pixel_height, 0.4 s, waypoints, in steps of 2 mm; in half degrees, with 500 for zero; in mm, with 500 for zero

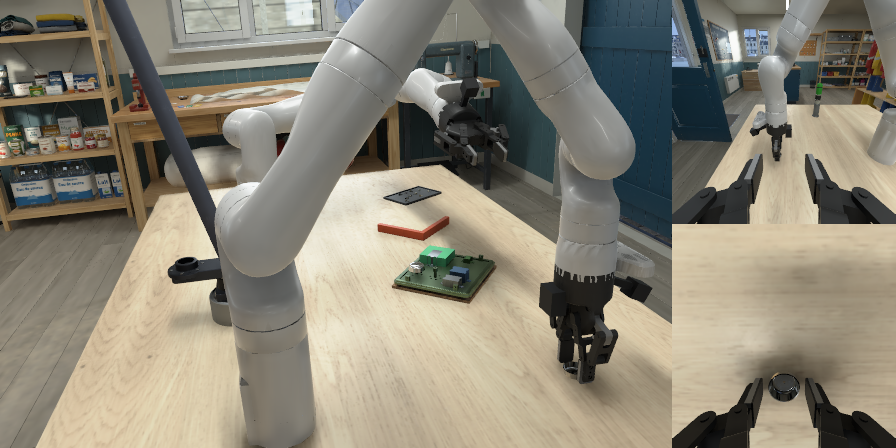R 312 476 677, 0 100 0, 15 0 -99, 46. L 243 232 942, 15 26 -95, -99 0 -16, 46. Camera 1265, -2 34 94, 100 7 0

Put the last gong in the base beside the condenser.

R575357394500500500478
